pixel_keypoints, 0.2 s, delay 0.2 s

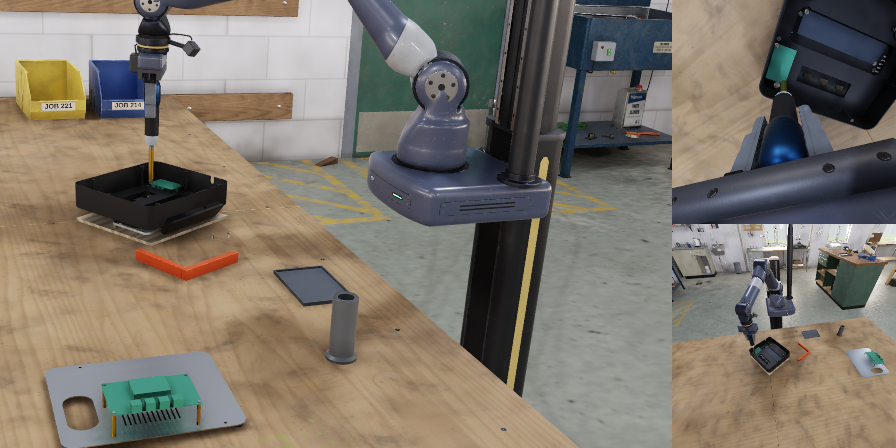R -382 -238 1962, -9 94 34, 7 34 -94, 35. Base. Camera 664, 8 -94 -33

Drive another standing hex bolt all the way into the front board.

R317244501317329492316332509
